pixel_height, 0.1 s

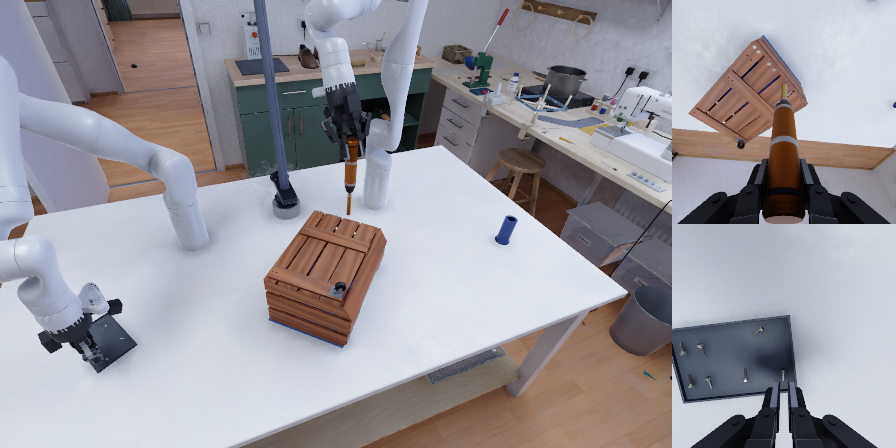R -536 757 424, 0 100 0, 71 0 -71, 8. L 51 415 787, 23 88 -42, 88 0 48, 31. Camera 807, 2 64 77, 100 -3 0

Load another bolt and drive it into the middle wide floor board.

R093354043500494500501 L351148390500500500470
